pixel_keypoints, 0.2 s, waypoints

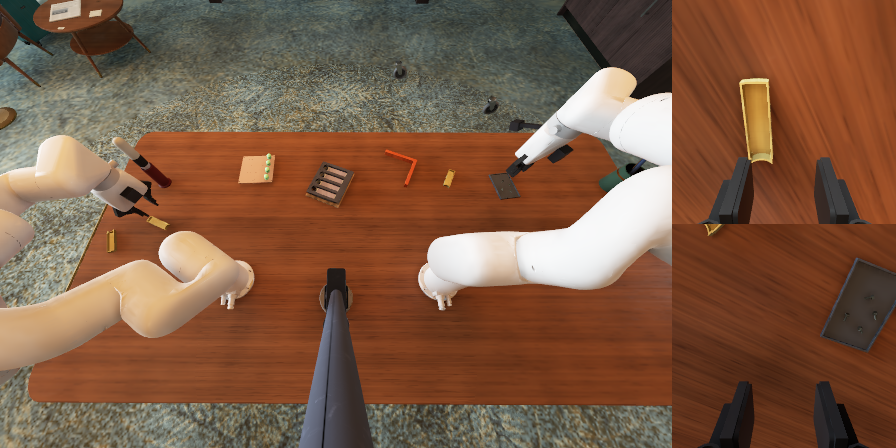R 563 -176 730, -1 42 91, 89 -41 20, 38. L -627 -59 787, 1 41 91, 42 -83 37, 38. Camera 786, 0 -42 -91

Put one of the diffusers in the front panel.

R737403497692441506711442488 L286461547320477540308498541
